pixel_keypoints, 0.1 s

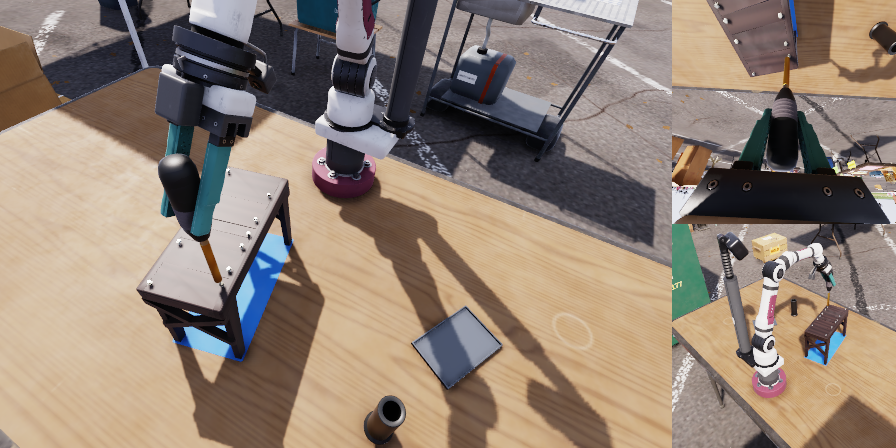R -158 -11 357, -32 88 36, 85 44 -30, 34. Camera 619, 7 -65 -76

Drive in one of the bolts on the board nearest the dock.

R372318505345481490358493519
